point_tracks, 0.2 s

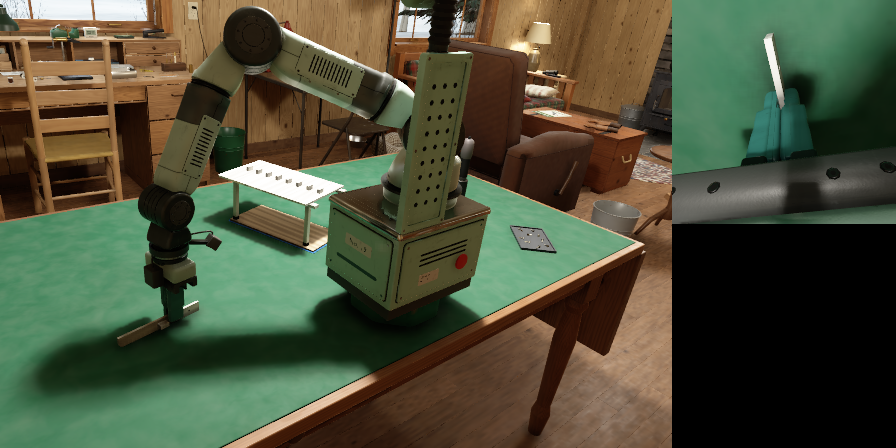R -315 171 1016, -8 90 43, 76 33 -56, 5. Camera 1392, 8 -90 -42
0: (169.0, 256.9, 0.965)
1: (168.9, 308.4, 1.023)
2: (176.3, 313.8, 1.010)

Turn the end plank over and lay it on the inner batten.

0: (169.0, 257.0, 0.965)
1: (168.8, 308.3, 1.024)
2: (176.5, 313.9, 1.009)
